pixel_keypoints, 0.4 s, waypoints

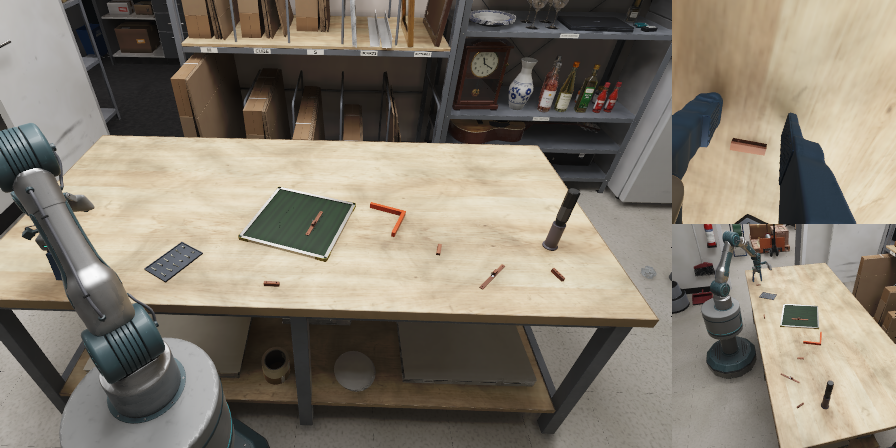R -784 105 1270, 0 70 72, 4 -72 70, 66. Base. Camera 926, 1 -77 -63

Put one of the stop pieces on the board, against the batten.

R235515498248569502258540495
